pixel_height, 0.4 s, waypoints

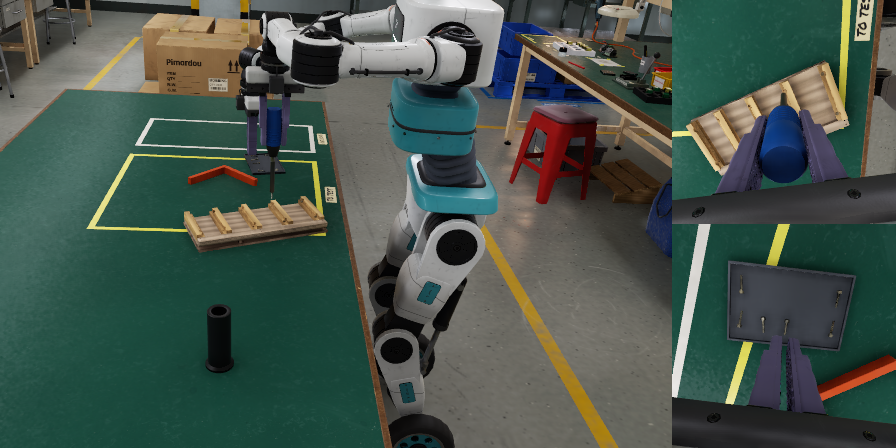R -195 676 1742, 0 100 0, 26 0 -97, 7. L -109 522 1422, 0 100 0, 99 0 17, 35. Base. Camera 724, 3 46 89, 100 -7 0

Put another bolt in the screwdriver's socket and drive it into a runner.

R251148049500500500502 L272144188500500500465 B500500500
